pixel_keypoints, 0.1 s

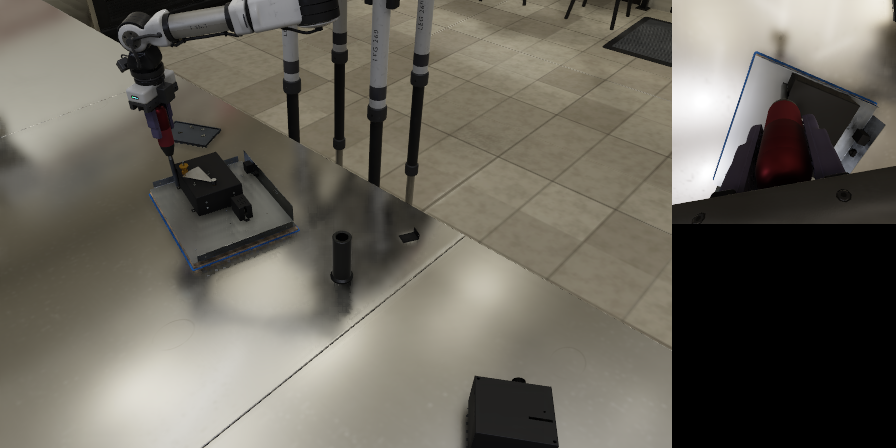R -393 -218 1300, 2 75 66, 40 -62 68, 35. Base. Camera 856, 0 -77 -64

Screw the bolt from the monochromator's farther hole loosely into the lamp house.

R315282499321362501332347496 B500500500
